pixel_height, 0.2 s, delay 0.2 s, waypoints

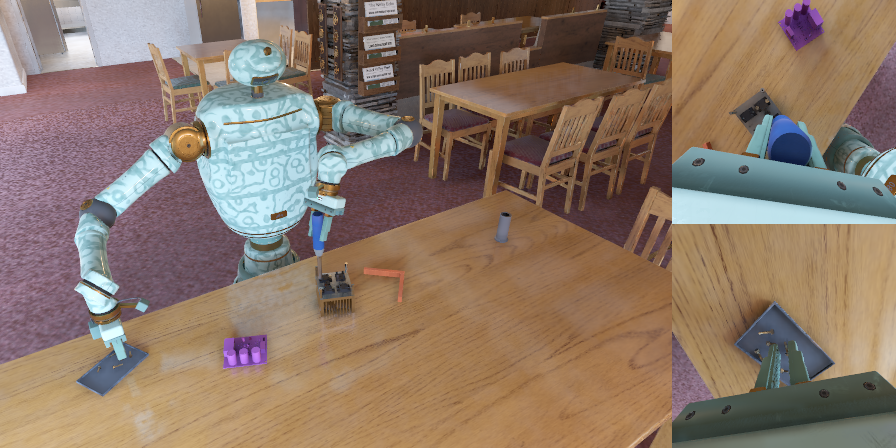R -568 882 840, 0 100 0, 53 0 -85, 13. L -64 699 1097, -22 94 -27, -77 0 64, 32. Base. Camera 930, -1 52 85, 100 2 0

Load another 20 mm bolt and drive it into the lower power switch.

R120351047500501499500 L317235226500499500468 B500500500
